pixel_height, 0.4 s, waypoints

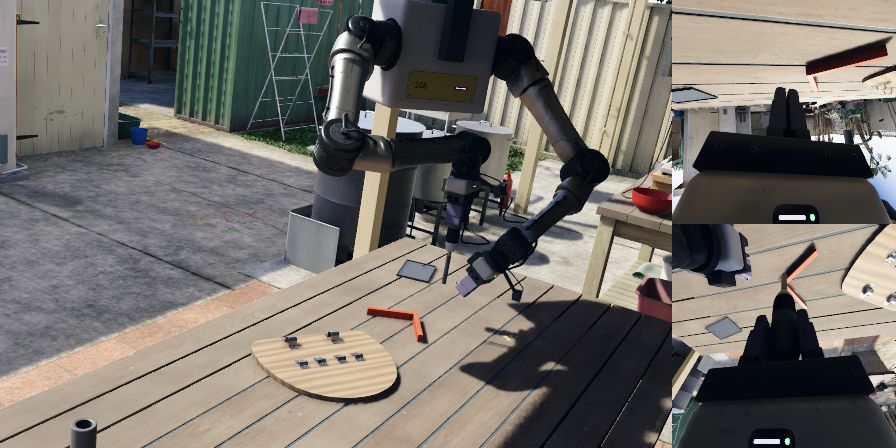R 362 498 1742, 0 100 0, -55 0 -83, 31. L 426 704 1808, -56 81 15, -51 -20 -84, 2. Base. Camera 801, 4 30 95, 99 -13 0

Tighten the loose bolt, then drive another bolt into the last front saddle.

R481207324500515500469 L474294112531488515501 B500500500
